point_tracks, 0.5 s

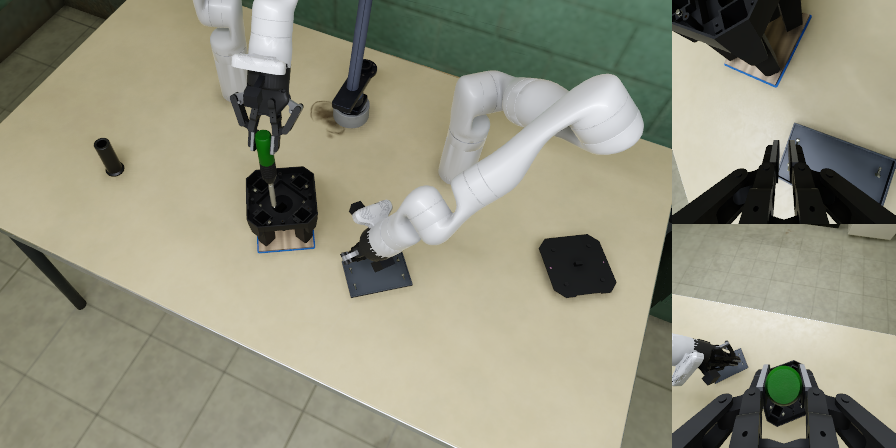R -133 -157 1075, -12 88 45, -97 -20 13, 31. L 38 72 1289, -41 28 87, 81 -31 49, 10. Camera 1987, 1 -52 -85
0: (267.8, 73.5, 1.020)
1: (276.3, 140.8, 1.072)
2: (250.2, 135.8, 1.078)
10: (378.0, 241.4, 1.185)
11: (357.6, 252.9, 1.297)
12: (346.8, 257.5, 1.282)

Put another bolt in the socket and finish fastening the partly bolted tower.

0: (243.6, 81.2, 1.062)
1: (245.2, 144.0, 1.116)
2: (235.4, 142.0, 1.119)
10: (355.2, 236.3, 1.211)
11: (357.4, 260.7, 1.317)
12: (345.4, 263.2, 1.312)
